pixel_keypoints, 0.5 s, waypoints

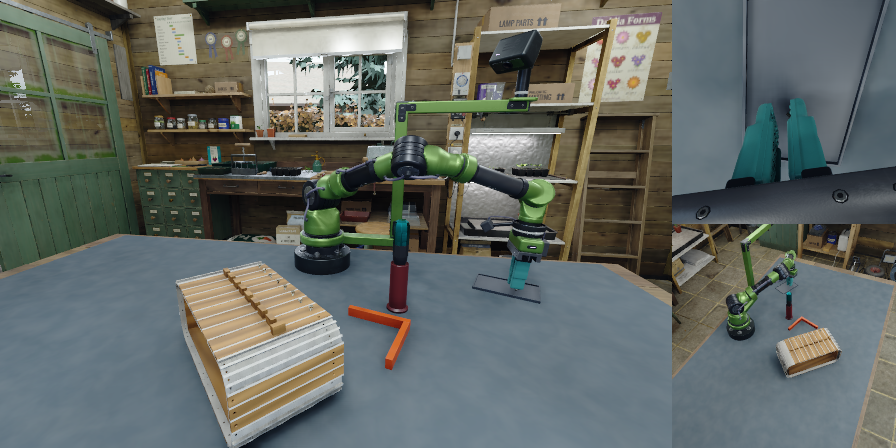R 446 143 766, -5 96 27, 27 -25 93, 13. Camera 366, 0 -97 -26

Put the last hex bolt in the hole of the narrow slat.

R691515496674586508682578502
